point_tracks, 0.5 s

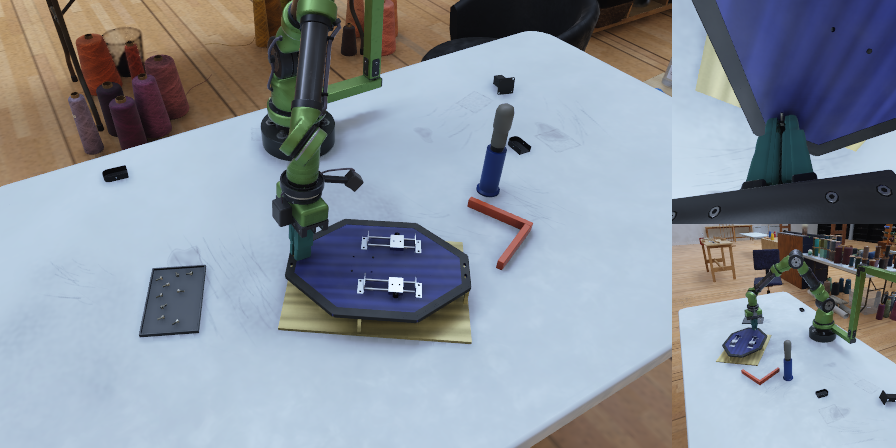R -61 44 989, -6 76 65, 50 59 -64, 6. Camera 768, -1 -73 -68
0: (301.0, 193.2, 0.912)
1: (296.1, 243.8, 0.998)
2: (303.0, 253.0, 0.981)

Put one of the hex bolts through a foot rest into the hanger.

0: (299.0, 193.5, 0.909)
1: (294.3, 240.9, 1.001)
2: (305.0, 255.2, 0.976)
